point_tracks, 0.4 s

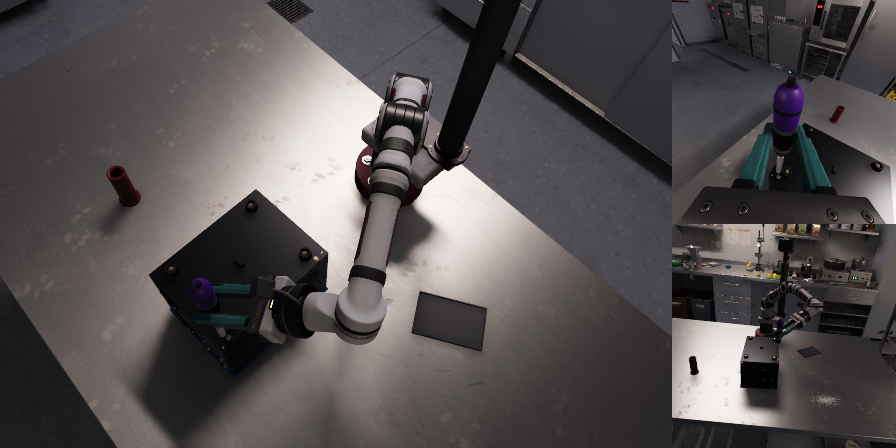R -187 116 765, -88 2 47, 23 -85 47, 30. Camera 1078, 4 -48 -88
0: (274.3, 308.1, 0.709)
1: (199.0, 319.9, 0.753)
2: (211.1, 287.8, 0.777)

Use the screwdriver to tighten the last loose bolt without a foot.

0: (279.5, 312.0, 0.720)
1: (208.6, 313.7, 0.772)
2: (213.2, 301.0, 0.781)
